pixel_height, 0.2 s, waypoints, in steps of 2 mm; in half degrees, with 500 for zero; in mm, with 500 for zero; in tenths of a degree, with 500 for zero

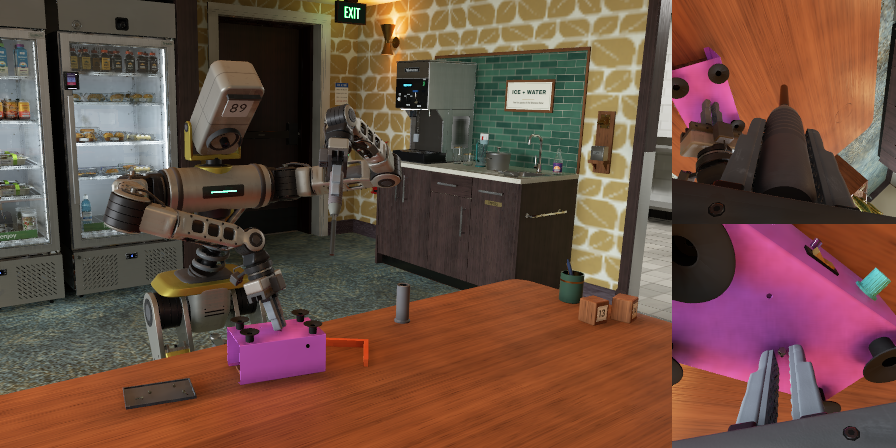R -127 530 1421, 35 93 -14, 35 1 94, 11. L 3 222 1455, -5 83 -56, 1 -56 -83, 32. Base. Camera 1411, 0 20 98, 100 -2 0

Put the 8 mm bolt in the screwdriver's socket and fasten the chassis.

R278318446502500503503 L334193595500500500490
